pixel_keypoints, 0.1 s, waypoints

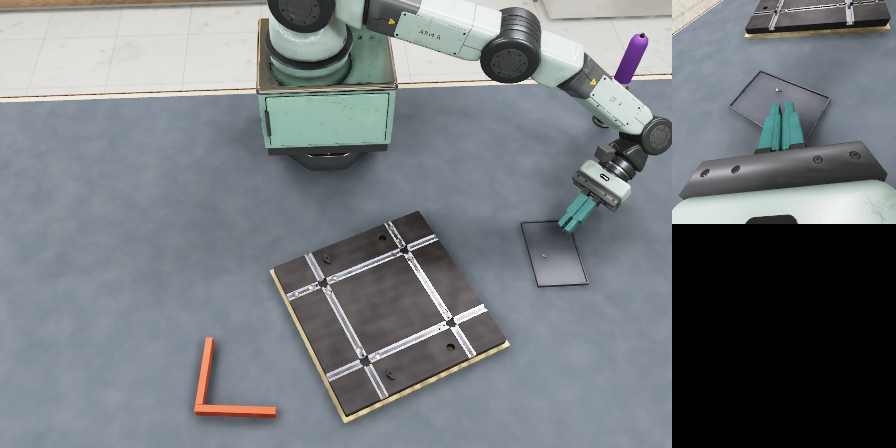R 443 1 1271, -63 77 10, -67 -61 44, 5. Camera 1071, 0 -58 -81

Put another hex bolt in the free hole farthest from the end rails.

R774427486740510489727495490
